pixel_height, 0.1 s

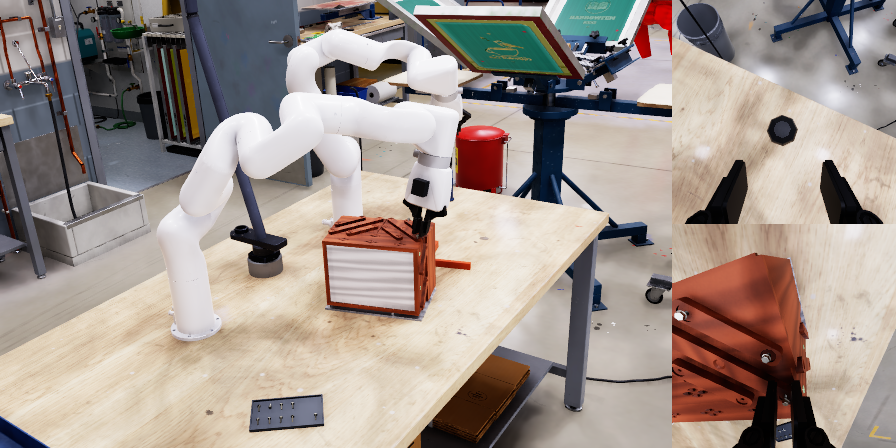R 160 675 1560, -21 97 -8, 80 13 -59, 12. L 322 637 2253, 9 87 49, 98 0 -18, 62. Camera 907, -3 39 92, 100 7 0

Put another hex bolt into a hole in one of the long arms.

R420224232500500500509 L446127270
